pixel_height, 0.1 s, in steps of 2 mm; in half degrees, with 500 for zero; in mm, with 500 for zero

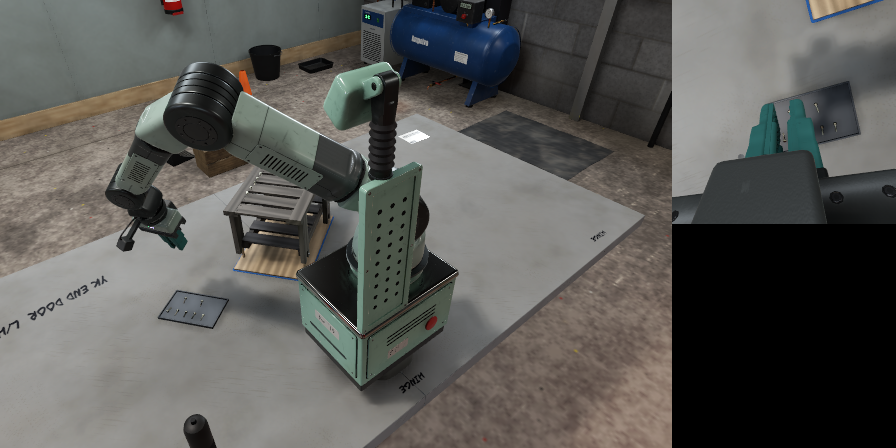R -390 706 845, 12 93 34, 94 0 -33, 12. Camera 1644, -1 61 79, 100 2 0

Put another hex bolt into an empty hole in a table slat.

R168262449513500496500
